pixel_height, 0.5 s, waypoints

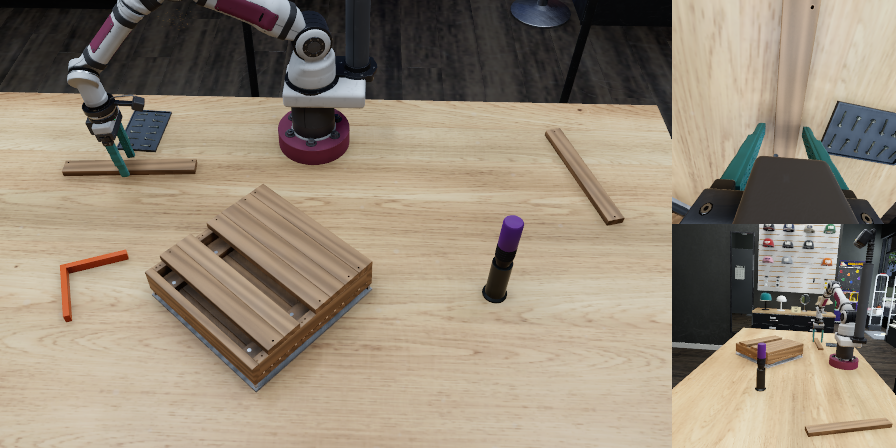R -491 1051 1146, 12 99 0, -1 0 100, 54. Camera 1080, -1 74 67, 100 1 0

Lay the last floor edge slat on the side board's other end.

R126161026500500500500
